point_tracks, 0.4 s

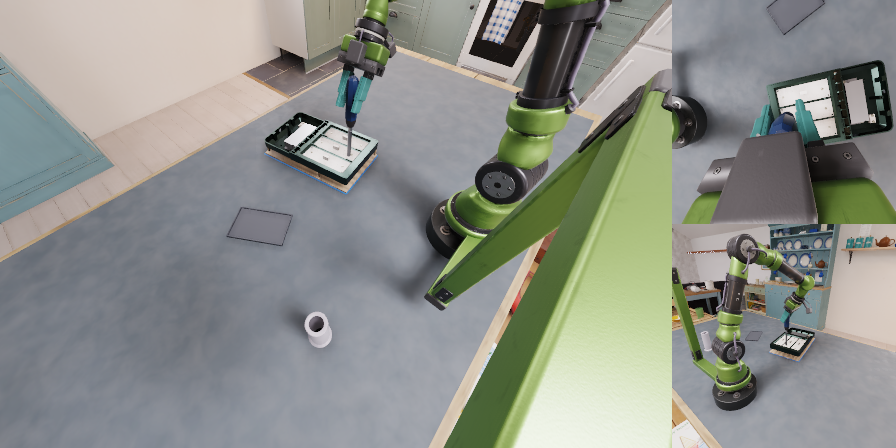R 30 -281 563, -30 81 51, -81 -50 31, 33. Camera 533, 0 -55 -84
0: (366.4, 42.7, 0.501)
1: (357.1, 107.3, 0.555)
2: (338.6, 99.7, 0.571)

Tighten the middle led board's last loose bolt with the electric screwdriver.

0: (366.5, 42.3, 0.501)
1: (351.4, 104.6, 0.559)
2: (344.3, 101.7, 0.565)
